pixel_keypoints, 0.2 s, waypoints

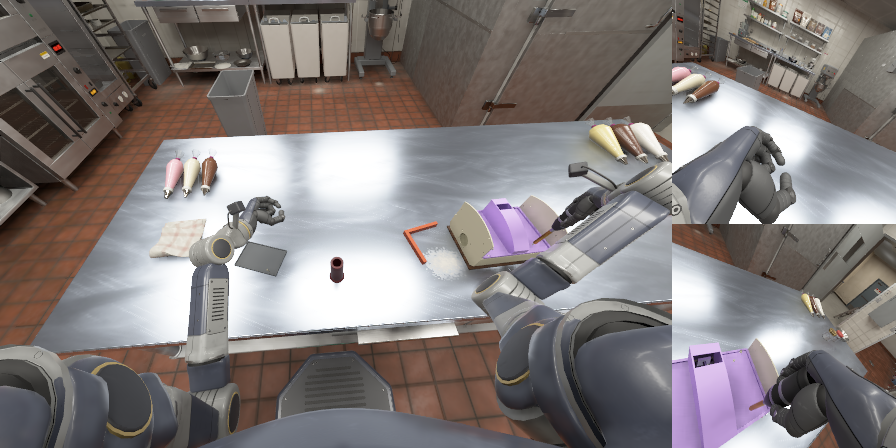R 610 -12 587, 1 58 82, 71 -58 40, 27, tips 16 28 124, 23 70 125, 6 69 124, -10 43 56, -22 41 51. L -156 -42 663, 76 -5 65, 49 70 -52, 3, tips 18 -34 107, 18 -60 108, 6 -44 74, -10 -41 66, -21 -39 60. Base. Camera 676, 0 -59 -80

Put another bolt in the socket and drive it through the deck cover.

R775444500728498506731487496t503528489i498485495m499485494r500500500l501499501 L404479502448482500445474500t500500500i500501500m500499500r500500500l500500499 B500500500
